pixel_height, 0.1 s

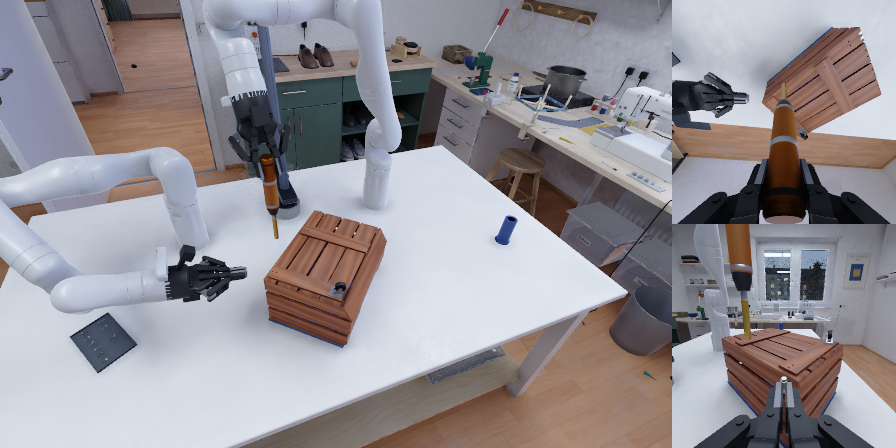R -219 624 555, 92 15 35, 36 0 -93, 2. L -135 392 653, 24 88 -41, 87 -1 48, 31. Camera 807, 2 64 77, 100 -3 0

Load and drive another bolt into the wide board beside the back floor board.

R235273183500500500499 L252174421499500500470
